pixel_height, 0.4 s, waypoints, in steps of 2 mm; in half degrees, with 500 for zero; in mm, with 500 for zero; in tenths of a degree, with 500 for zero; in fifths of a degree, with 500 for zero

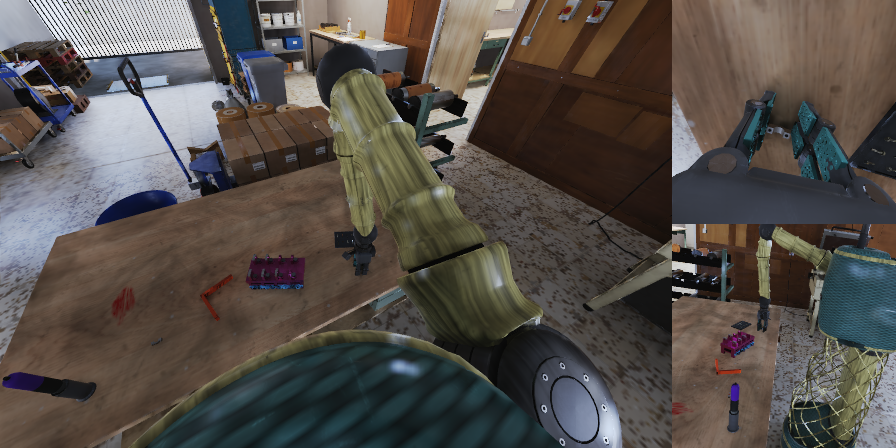R 104 833 521, 0 100 0, -11 0 99, 33. Base. Head -27 47. Camera 1612, 0 73 68, 100 0 0

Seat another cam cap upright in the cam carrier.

R359266390500500500494 B500500500
